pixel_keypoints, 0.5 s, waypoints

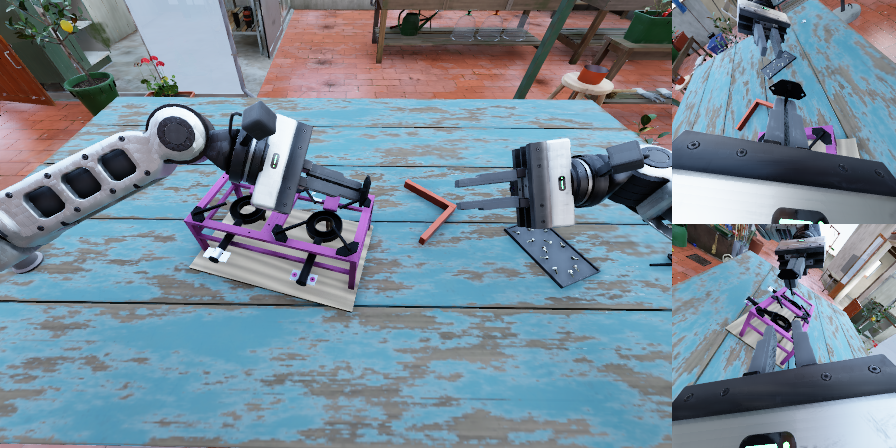R 182 -42 381, -98 10 15, -11 -99 -5, 20. L 20 -47 372, 92 25 30, -25 97 -6, 2. Base. Head 0 50. Camera 460, 0 -64 -76

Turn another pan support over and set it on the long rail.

R789439508690496604687468560 L395369494446468609454457611 B500500500
